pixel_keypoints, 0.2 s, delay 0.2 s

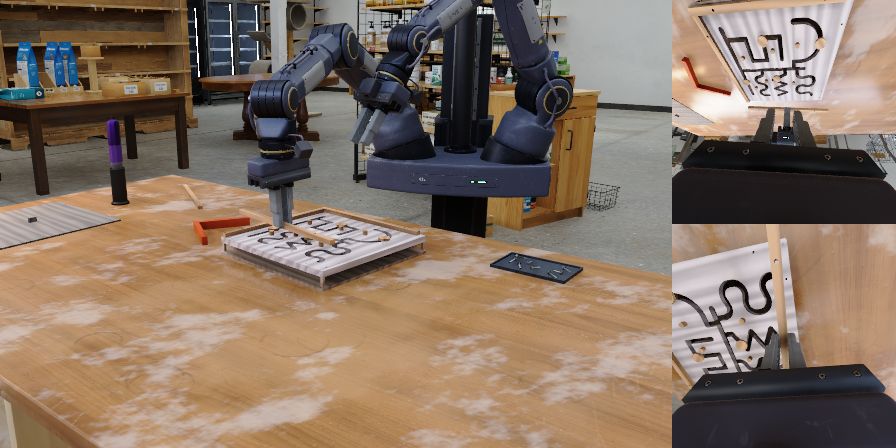R -100 -9 1230, 4 95 30, -75 23 -62, 11. L 51 -174 1325, -44 89 -8, 59 22 -77, 26. Base. Camera 431, 0 -96 -27

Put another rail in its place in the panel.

R434425508440517503432520507 L550293500 B500500500
